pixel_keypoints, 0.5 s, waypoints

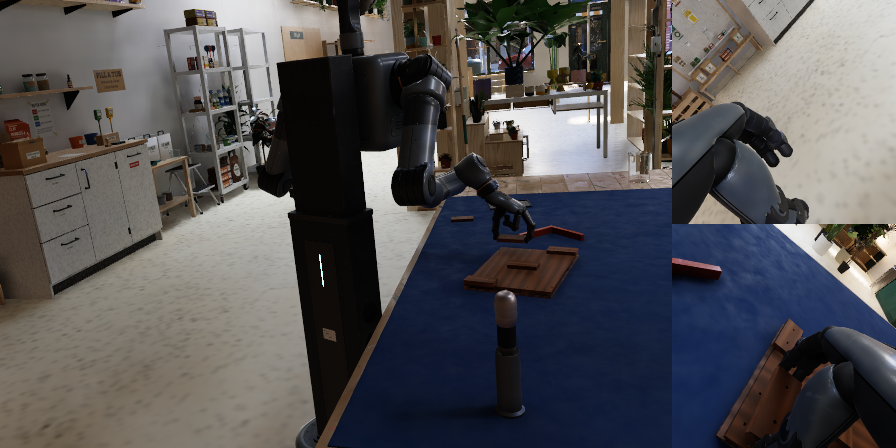R 496 33 1701, 9 97 23, 85 5 -53, 71, tips 17 1 124, 27 88 124, 6 89 125, -14 43 56. L -125 -108 2319, 11 96 25, 81 6 -59, 46, tips 17 -15 124, 26 -78 125, 6 -78 125, -13 -40 67. Base. Camera 576, -11 -96 -25

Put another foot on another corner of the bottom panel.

R673460501661521499687524503t501512500i500494500m500495500r500500500 L463411500t500500500i500500500r500500500 B500500500
